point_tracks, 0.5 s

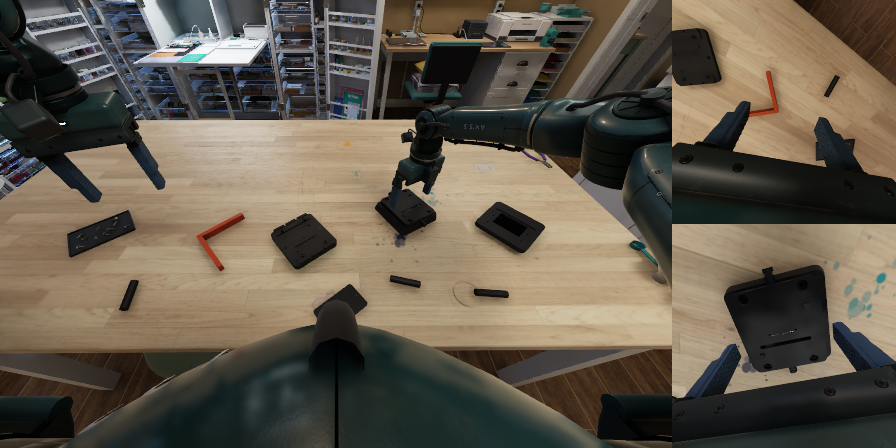R 207 -76 654, 0 67 74, 86 -37 34, 110. L -319 -57 359, 0 67 75, -94 25 -23, 77. Base. Head 0 48. Camera 1270, 0 -67 -74
0: (421.7, 157.7, 0.565)
1: (391.3, 203.7, 0.632)
2: (427.0, 188.0, 0.676)
10: (54.8, 102.3, 0.270)
11: (86.6, 192.3, 0.348)
12: (160.0, 178.3, 0.370)
base: (0.000, 0.000, 0.000)
head: (0.002, 0.839)

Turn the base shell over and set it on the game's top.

0: (420.6, 160.4, 0.569)
1: (390.5, 205.8, 0.637)
2: (426.0, 190.0, 0.681)
